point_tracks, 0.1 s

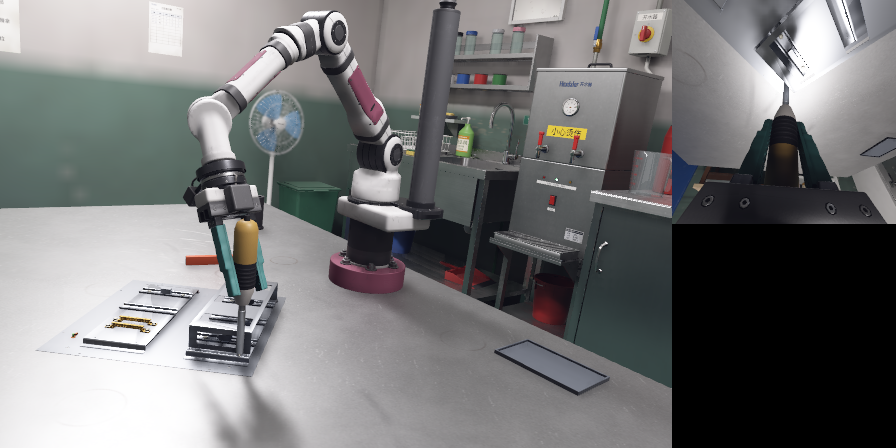R -124 85 716, 24 97 -11, 74 -11 66, 33. Camera 376, 10 -97 -22
0: (227.0, 201.0, 0.729)
1: (229.1, 287.6, 0.699)
2: (261.7, 280.4, 0.734)

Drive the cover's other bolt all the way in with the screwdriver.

0: (227.0, 203.5, 0.730)
1: (239.4, 287.8, 0.711)
2: (252.0, 285.0, 0.724)
